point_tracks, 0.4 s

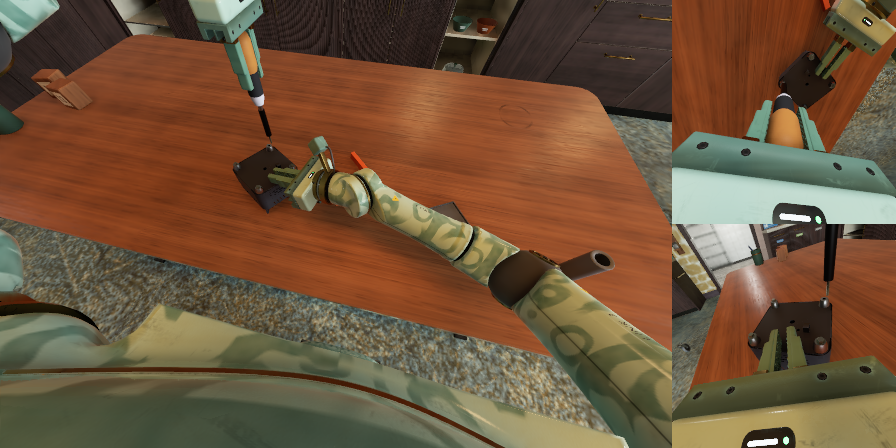R -134 -109 507, -86 -25 45, 45 -78 44, 10. L -156 -273 412, 0 50 87, -25 84 -48, 34. Base. Head 14 60. Camera 481, 0 -50 -87
0: (319.7, 183.9, 0.453)
1: (272.0, 179.4, 0.501)
2: (279.6, 170.3, 0.514)
10: (221.2, -18.7, 0.308)
11: (243.6, 82.7, 0.399)
12: (256.2, 67.3, 0.425)
base: (0.000, 0.000, 0.000)
head: (0.245, 1.052)

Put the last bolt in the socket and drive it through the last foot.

0: (319.7, 184.1, 0.454)
1: (272.1, 179.6, 0.501)
2: (279.6, 170.5, 0.514)
10: (221.0, -19.6, 0.307)
11: (247.6, 77.2, 0.407)
12: (252.3, 71.4, 0.416)
